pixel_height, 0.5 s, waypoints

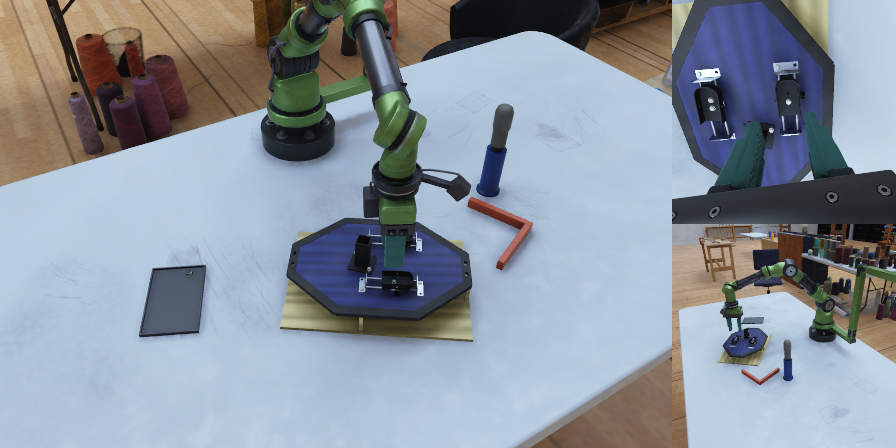R 82 635 626, 2 100 0, 1 0 -100, 41. Camera 768, -1 68 73, 100 1 0

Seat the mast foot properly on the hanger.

R378234143502431495500
